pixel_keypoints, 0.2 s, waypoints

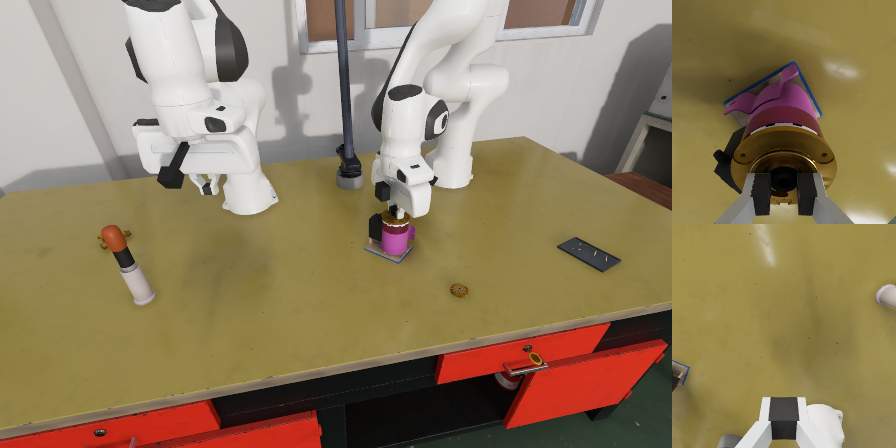R -232 -66 597, 4 83 56, -99 -2 11, 0. L 149 -34 814, 4 83 55, 40 50 -77, 17. Camera 563, -4 -83 -56

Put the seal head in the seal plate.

R354346500379444499367444500 L562411500565485493553471507
